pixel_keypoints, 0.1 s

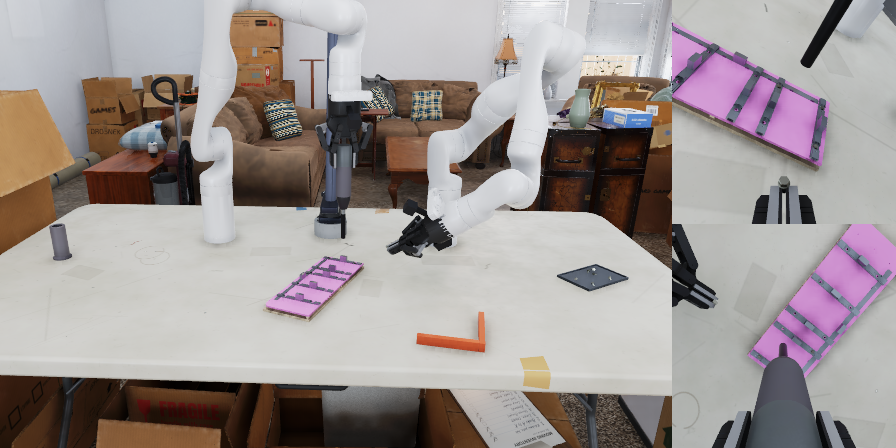R 18 -155 1282, -1 94 34, -97 7 -23, 38. L 147 54 1310, -74 41 54, 16 -67 73, 2. Camera 585, 0 -94 -33

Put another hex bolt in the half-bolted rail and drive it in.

R507322500516398499497400500 L591507501549532499548538502
